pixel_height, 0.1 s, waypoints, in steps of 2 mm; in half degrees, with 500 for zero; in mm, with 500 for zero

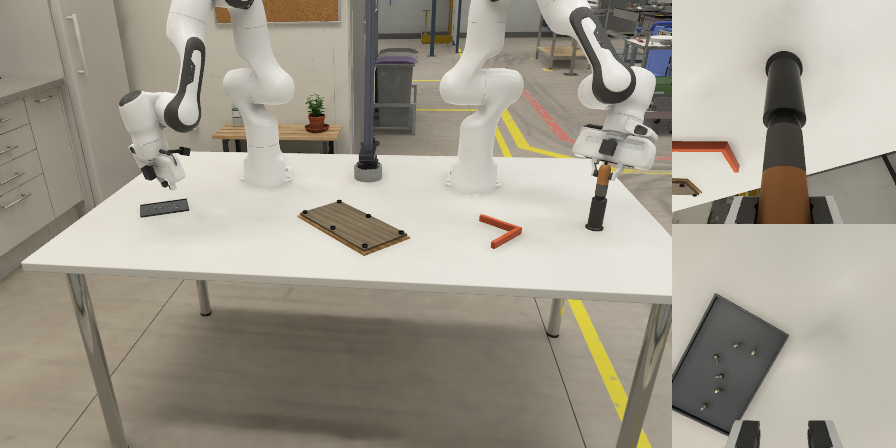R -523 577 1552, 18 97 14, 74 -4 -67, 30. L 710 518 1395, -34 89 -32, 68 0 -74, 30. Camera 1439, -1 42 91, 100 3 0

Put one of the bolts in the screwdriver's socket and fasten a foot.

R153179433506519500500 L603173460500500500470
